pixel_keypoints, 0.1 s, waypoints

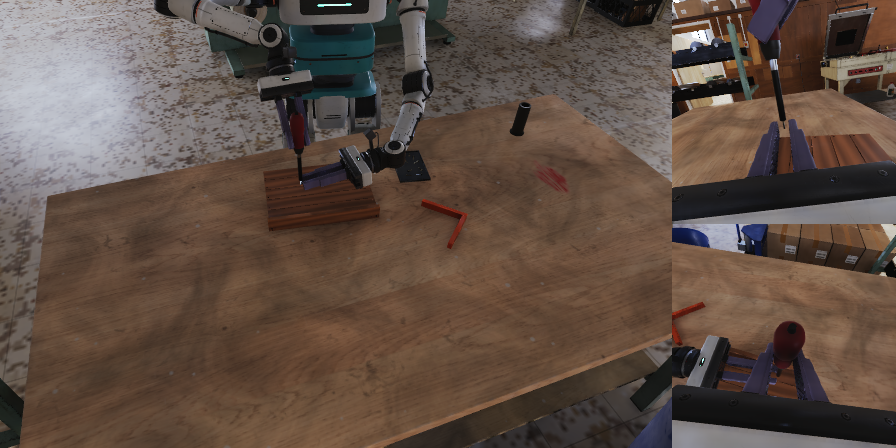R -92 -202 1179, 23 97 5, -94 24 -24, 29. L -80 -114 1282, -94 31 -16, -34 -67 67, 17. Base. Camera 1693, 0 -71 -70

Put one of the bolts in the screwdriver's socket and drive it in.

R450306499465375496457378502 L514415505471429503475439507 B500500500
